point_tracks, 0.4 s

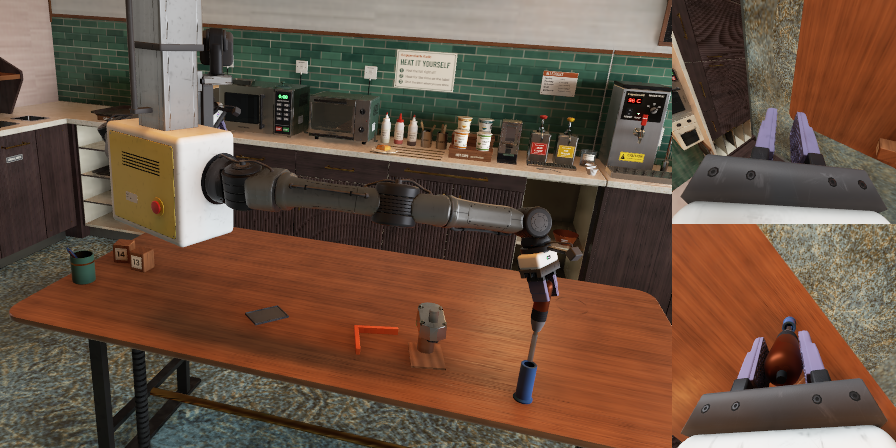R 495 165 1350, 22 98 4, -72 19 -67, 36. L -435 -346 2130, 17 61 77, -34 77 -53, 20. Base. Camera 867, 6 -94 -33
0: (534.0, 243.4, 1.345)
1: (549.6, 289.6, 1.369)
2: (538.4, 296.0, 1.331)
10: (207.4, 105.5, 2.037)
11: (216.0, 134.0, 2.120)
12: (220.9, 126.6, 2.141)
base: (0.000, 0.000, 0.000)

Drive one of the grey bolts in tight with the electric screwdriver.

0: (534.2, 243.0, 1.345)
1: (549.0, 289.8, 1.366)
2: (539.8, 295.1, 1.335)
10: (207.4, 105.5, 2.038)
11: (216.1, 134.0, 2.119)
12: (221.0, 126.7, 2.141)
base: (-0.005, -0.002, 0.000)
